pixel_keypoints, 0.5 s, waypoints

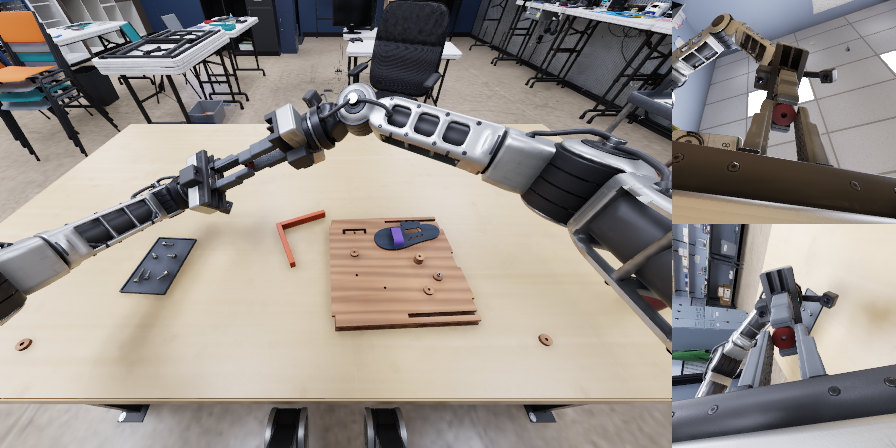R -152 -114 435, -91 29 31, 37 17 91, 24. L -168 -109 441, 91 -29 -31, -21 -94 26, 24. Base. Head 0 47. Camera 1224, 0 -68 -73

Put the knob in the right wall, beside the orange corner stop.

R479362493414395502427408486 L358448506403394512406438502 B500500500
